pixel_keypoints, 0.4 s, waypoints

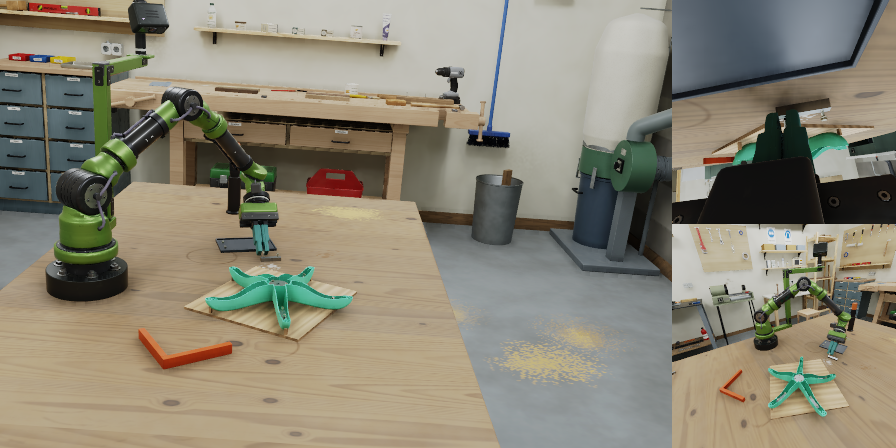R -187 64 1752, 15 89 -42, 95 -2 30, 6. Camera 626, 7 -95 -30

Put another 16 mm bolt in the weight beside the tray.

R421476500422538502430539500
